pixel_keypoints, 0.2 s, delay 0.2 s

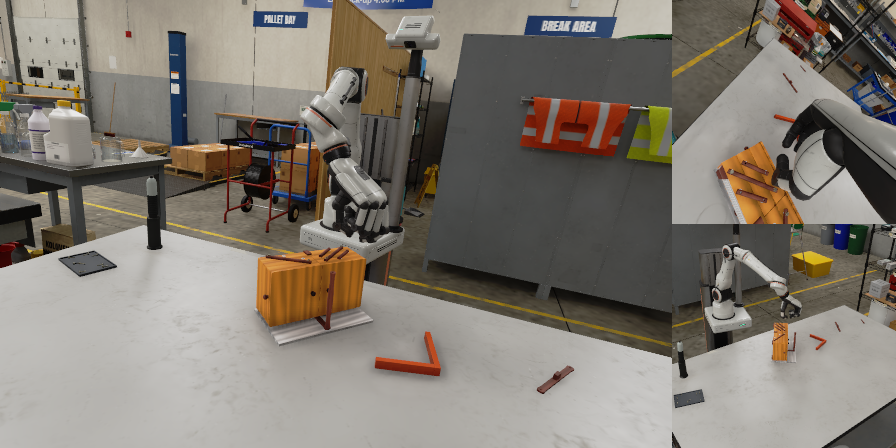R 44 39 910, -21 92 34, 86 33 -38, 4, tips 24 48 154, 25 86 157, 9 62 105, -14 57 94, -30 55 84. Base. Camera 503, 10 -95 -30

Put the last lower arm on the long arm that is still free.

R530452500512519502524526499t500500500i500500500m500500499r500500500l501500499 B476592501
